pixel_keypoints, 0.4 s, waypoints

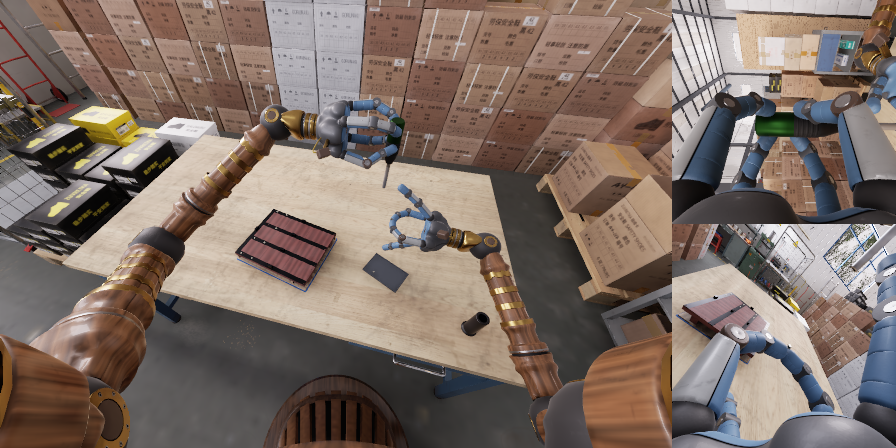R 174 -10 779, -94 -27 22, 35 -68 65, 0, tips 0 -8 162, 134 0 167, 0 7 162, -136 0 166. L 133 -207 569, 98 15 -10, -14 99 7, 38, tips 0 30 176, 30 2 177, -1 -28 176, -28 -2 176. Base. Head 0 50. Camera 835, 0 -64 -77

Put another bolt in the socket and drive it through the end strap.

R586507513549490493550483492t500500499i500500500m500499499r497500497 L505360499555380498556352499t497479488i470480481m519531479r529520481 B500500500 E499501
